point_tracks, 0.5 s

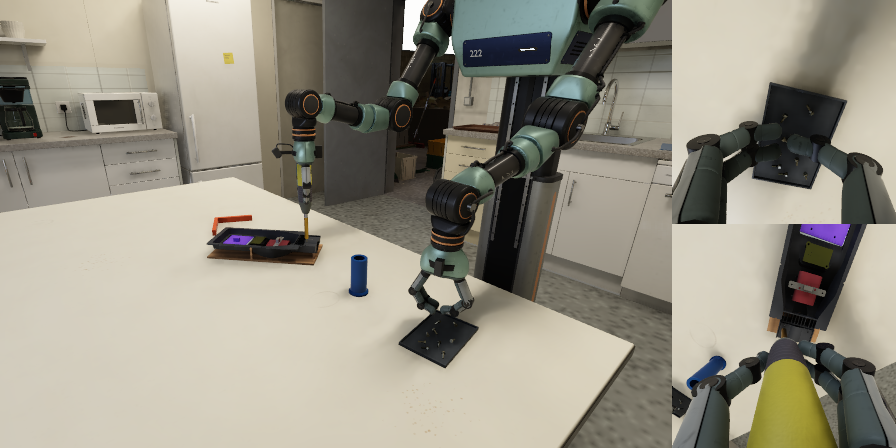R -82 -76 991, 0 94 34, -15 -34 93, 28, tips 0 -23 146, 12 23 146, -12 22 146. L 206 177 742, 0 93 36, 85 19 -49, 5, tips 0 12 129, 12 -10 131, -12 -10 131. Base. Camera 1221, 0 -94 -35
0: (303.4, 149.7, 0.950)
1: (305.3, 197.1, 0.969)
2: (303.9, 192.3, 1.014)
3: (0.000, -0.023, 0.146)
4: (0.012, 0.023, 0.146)
5: (-0.012, 0.022, 0.146)
10: (443.8, 257.5, 0.699)
11: (443.5, 313.1, 0.736)
12: (431.2, 309.3, 0.748)
13: (0.000, 0.012, 0.129)
14: (0.012, -0.010, 0.131)
15: (-0.012, -0.010, 0.131)
base: (0.000, 0.000, 0.000)

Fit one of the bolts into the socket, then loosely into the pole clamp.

0: (301.6, 151.9, 0.953)
1: (303.3, 198.4, 0.979)
2: (302.4, 195.0, 1.010)
3: (0.000, 0.001, 0.136)
4: (0.012, 0.002, 0.139)
5: (-0.012, 0.003, 0.140)
10: (443.9, 257.5, 0.699)
11: (443.5, 313.1, 0.736)
12: (431.2, 309.2, 0.748)
14: (0.012, -0.011, 0.131)
15: (-0.012, -0.011, 0.131)
